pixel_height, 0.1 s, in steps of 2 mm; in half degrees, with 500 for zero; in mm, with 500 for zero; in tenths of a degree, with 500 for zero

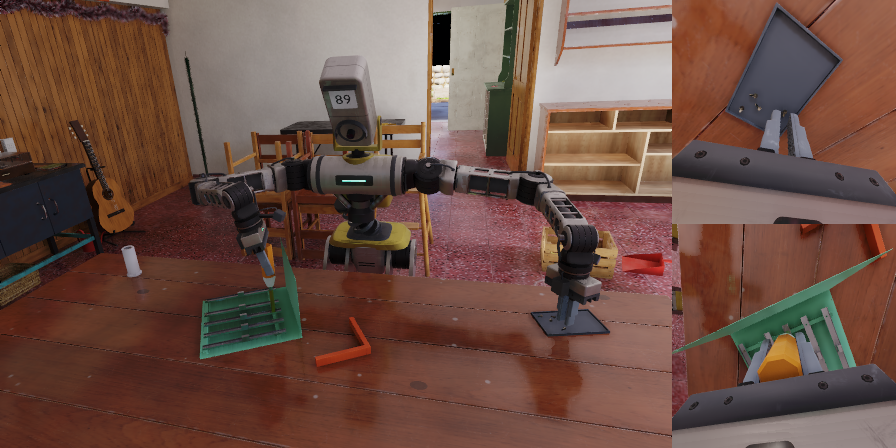R -208 510 1005, 26 96 1, 6 -1 -100, 33. L 513 620 867, -1 100 0, 35 1 -94, 12. Base. Camera 1417, -2 37 93, 100 6 0

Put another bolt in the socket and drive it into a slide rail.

R269267453500500500490 L565317398
